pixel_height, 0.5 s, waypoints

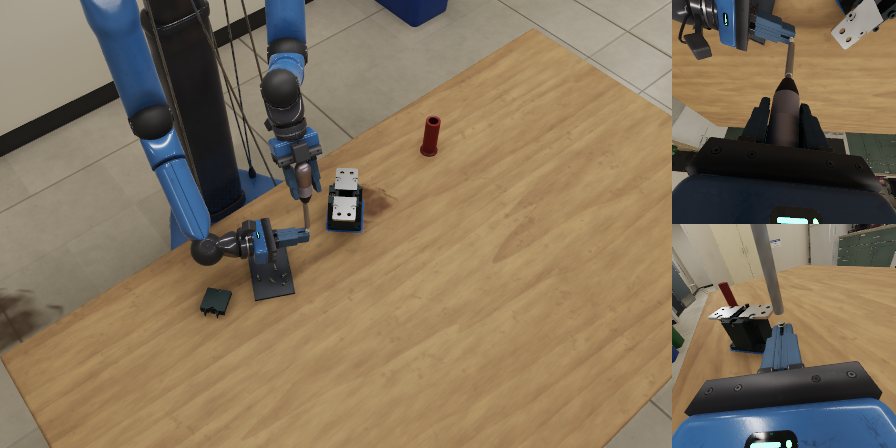R -84 1264 875, 96 11 25, 25 0 -97, 3. L -71 1087 871, 20 88 -43, 91 0 41, 39. Base. Camera 1359, -1 81 58, 100 1 0

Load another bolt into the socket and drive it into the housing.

R302234094500500500497 L304189267500500500462 B500500500
